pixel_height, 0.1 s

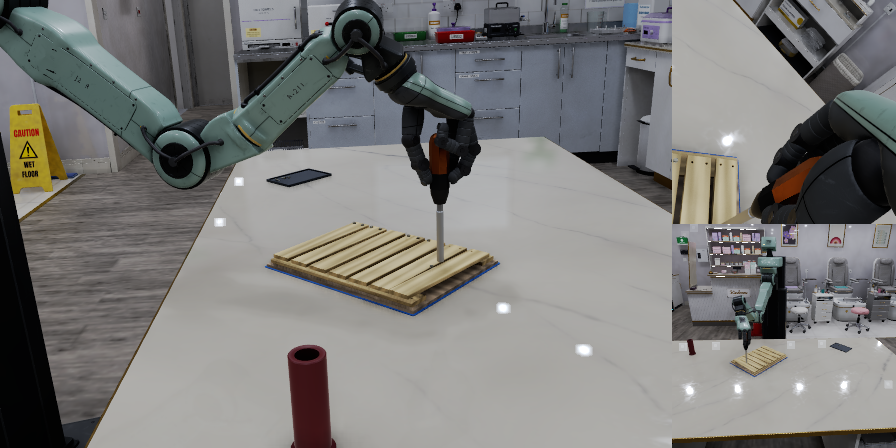R 148 263 1021, 3 100 -4, 96 -2 28, 19, tips 18 36 148, 30 73 149, 6 75 149, -14 52 67. Base. Camera 445, -2 32 95, 100 5 0

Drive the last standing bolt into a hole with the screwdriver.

R439175176500500500485t506538484i497481492m501479490 B500500500
